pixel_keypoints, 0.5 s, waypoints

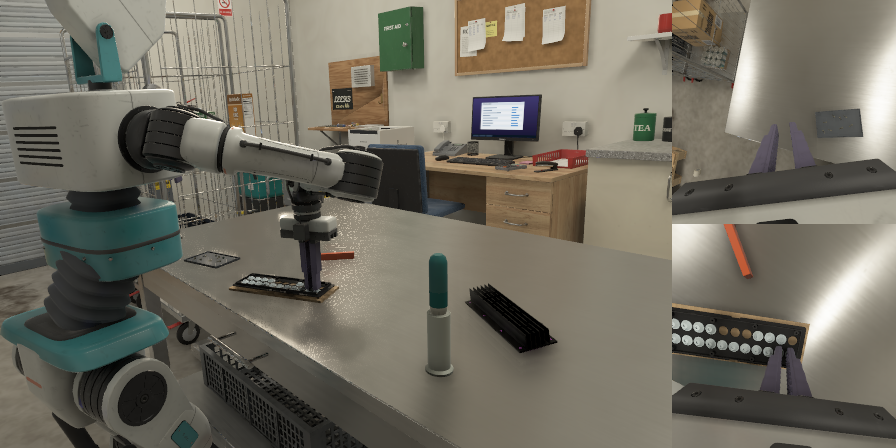R -56 144 1245, 6 97 25, 90 5 -44, 9. L -498 -145 1590, 5 80 60, 84 28 -46, 21. Base. Camera 472, -6 -97 -25

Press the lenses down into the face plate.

R474520497471589498484592495 L329376500 B500500500
